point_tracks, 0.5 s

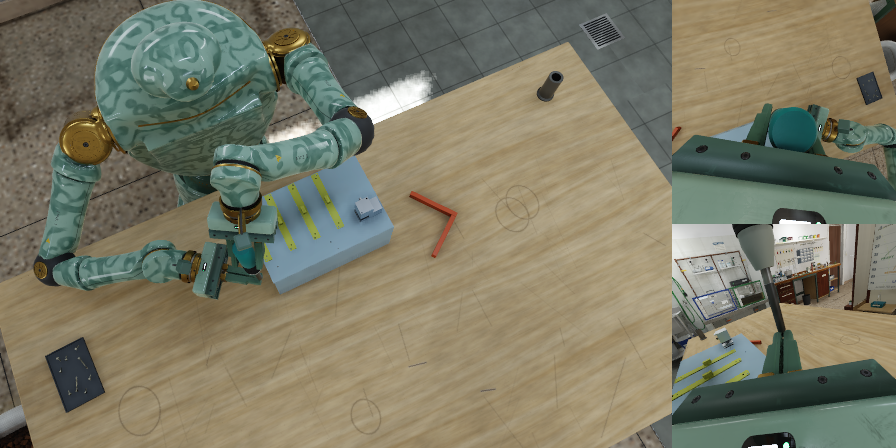R -169 115 1183, 98 17 -4, -17 93 -31, 2. L -161 67 1022, -3 73 69, -100 -8 4, 34. Base. Camera 1384, 0 -32 -95
0: (199.8, 267.6, 1.188)
1: (256.3, 272.3, 1.187)
2: (254.0, 282.4, 1.180)
10: (241.1, 210.8, 0.940)
11: (232.2, 258.3, 1.023)
12: (261.2, 260.7, 1.021)
base: (0.000, 0.000, 0.000)

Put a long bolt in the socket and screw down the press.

0: (198.5, 267.3, 1.189)
1: (255.3, 270.4, 1.189)
2: (252.3, 283.6, 1.180)
10: (241.2, 210.2, 0.938)
11: (240.9, 258.5, 1.021)
12: (251.8, 259.4, 1.021)
